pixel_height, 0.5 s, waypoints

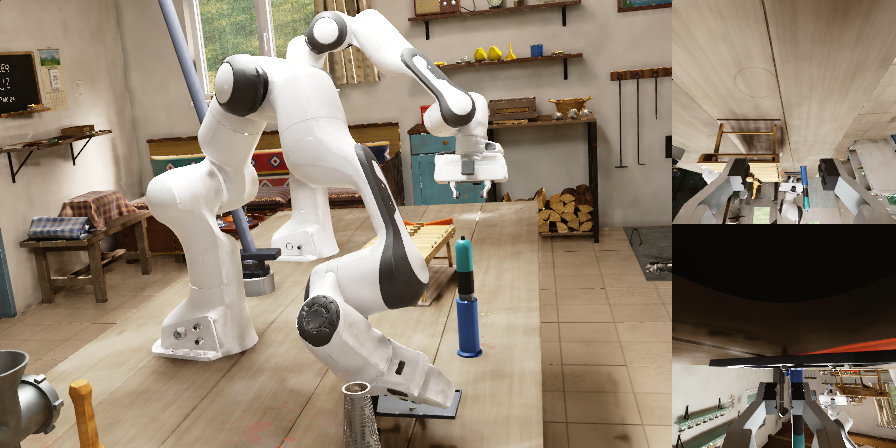R 67 546 1150, 44 70 56, -78 0 62, 11. L 335 415 2103, -15 91 -39, 94 0 -35, 60. Camera 579, -2 22 98, 100 9 0

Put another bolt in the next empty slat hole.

R410402018500501500500
